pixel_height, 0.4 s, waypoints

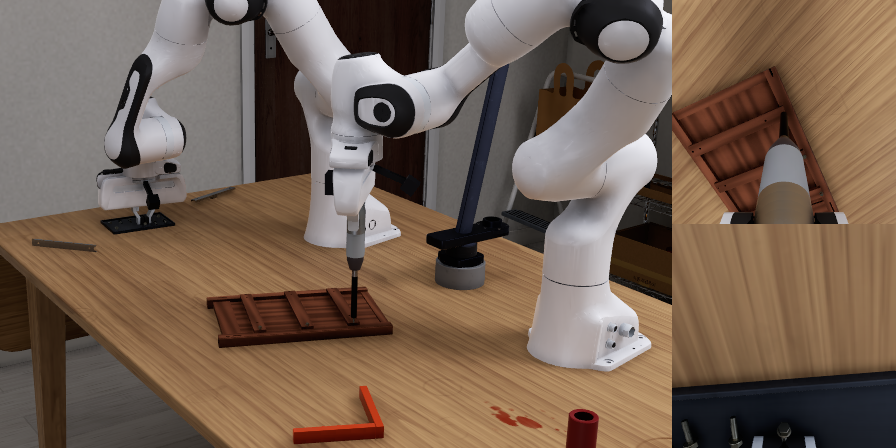R -435 758 2368, 0 100 0, -91 0 -42, 2. L 44 558 1757, 1 100 0, -19 0 -98, 32. Camera 774, 0 31 95, 100 -2 0

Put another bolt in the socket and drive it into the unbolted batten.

R143218015500500500498 L355221211500500500468
